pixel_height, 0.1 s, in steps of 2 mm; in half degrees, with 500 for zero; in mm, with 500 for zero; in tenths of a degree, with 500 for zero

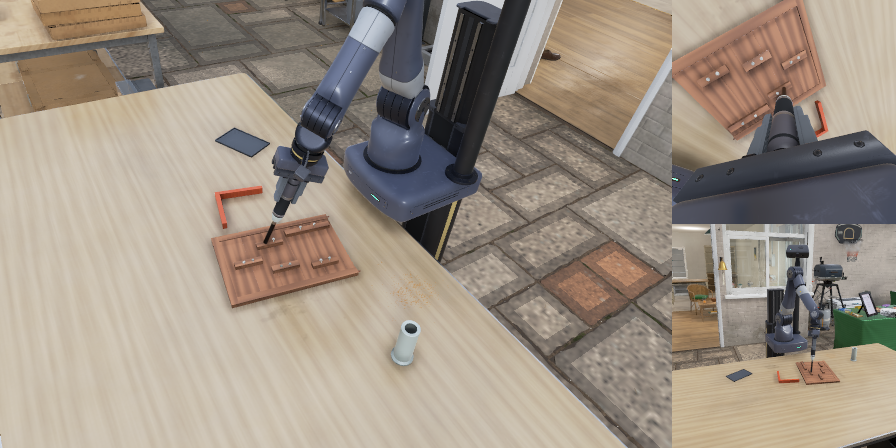R -56 704 844, -31 95 1, -93 -30 -22, 30. Base. Camera 1641, 6 68 73, 100 -8 0

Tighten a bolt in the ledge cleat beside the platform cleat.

R294199465500500512471 B500500500
